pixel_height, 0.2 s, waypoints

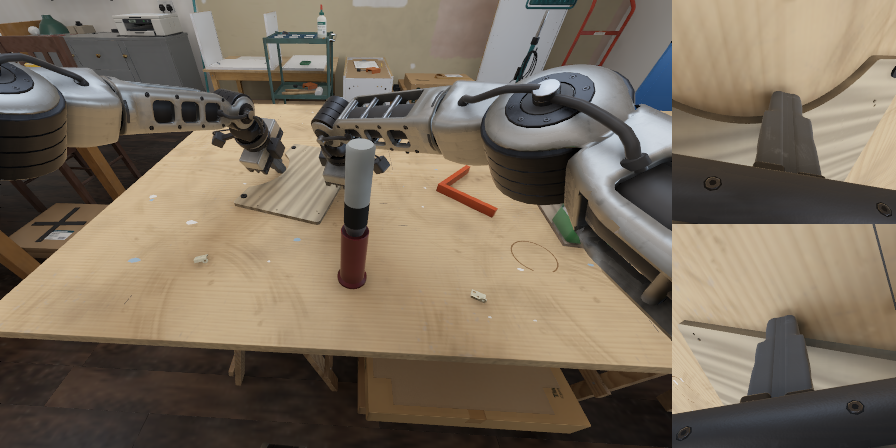R 27 335 530, 14 85 51, -27 53 -80, 0. L -142 335 585, 21 85 49, 28 -53 80, 0. Base. Head 4 42. Camera 350, 0 67 74, 100 0 0

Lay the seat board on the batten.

R343179014500499500500 L282168014500501501500 B500500500 E499500
